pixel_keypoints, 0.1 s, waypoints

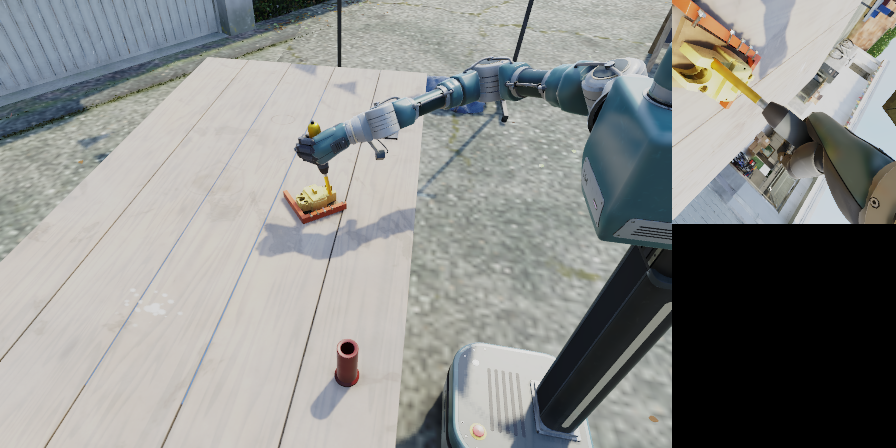R -93 -196 1098, -82 -21 54, -47 78 -40, 0, tips 13 46 122, 17 53 124, 6 40 73, -10 39 71, -23 37 69. Base. Camera 1538, -1 -73 -69

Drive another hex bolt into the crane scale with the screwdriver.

R511391509474372504468382499t506527485i506472483m500501497r500501495l502502491 B500500501
